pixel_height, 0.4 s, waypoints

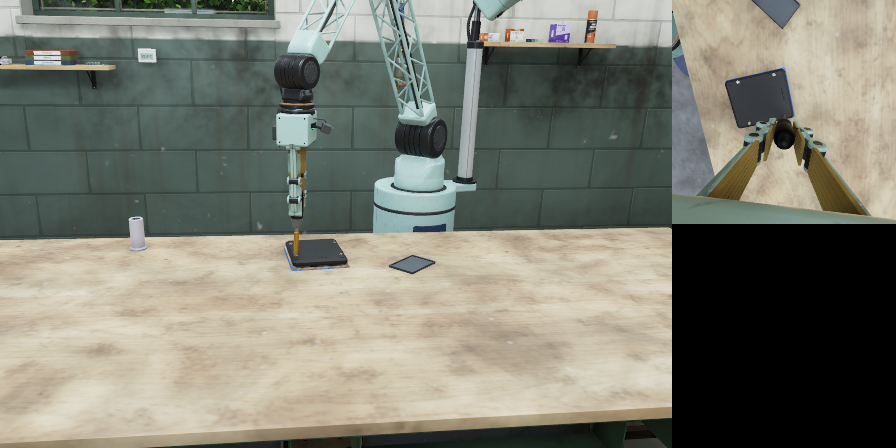R -96 407 1500, 0 100 0, -15 0 -99, 32. Base. Camera 580, 0 29 96, 100 -2 0

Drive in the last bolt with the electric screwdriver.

R296206167500500500488 B500500500
